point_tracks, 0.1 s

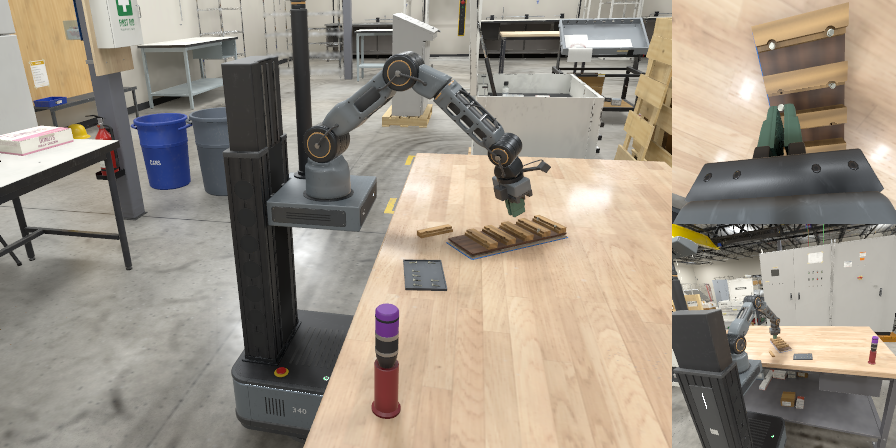R 502 -40 1485, 32 82 48, 38 35 -86, 6. Base. Camera 616, -3 -92 -38
0: (508.2, 171.4, 1.428)
1: (512.2, 207.2, 1.496)
2: (518.4, 210.2, 1.474)
base: (0.000, 0.000, 0.000)

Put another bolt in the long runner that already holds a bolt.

0: (510.2, 174.7, 1.438)
1: (515.1, 210.3, 1.504)
2: (519.9, 212.7, 1.487)
base: (0.000, 0.000, 0.001)
